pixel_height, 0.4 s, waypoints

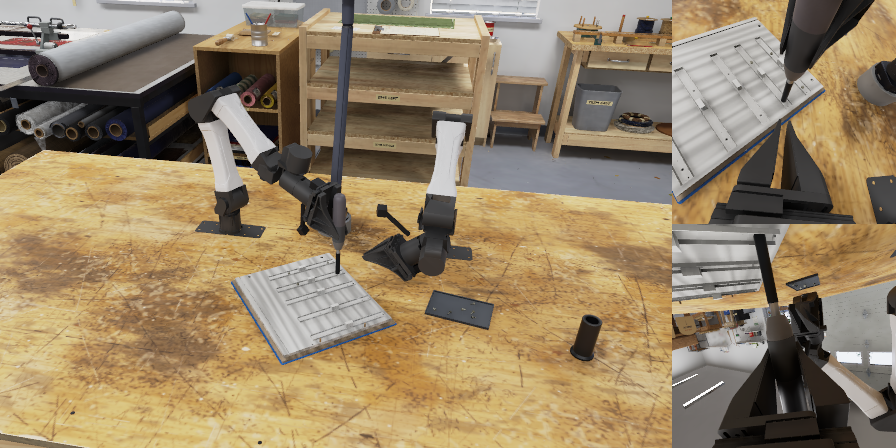R 21 662 1136, 75 30 -59, 62 0 79, 31. L 91 708 1111, -72 64 25, 33 0 94, 9. Camera 798, 1 49 87, 100 -2 0

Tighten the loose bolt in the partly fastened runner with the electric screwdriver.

R339232136501499500495 L366254089501500502500
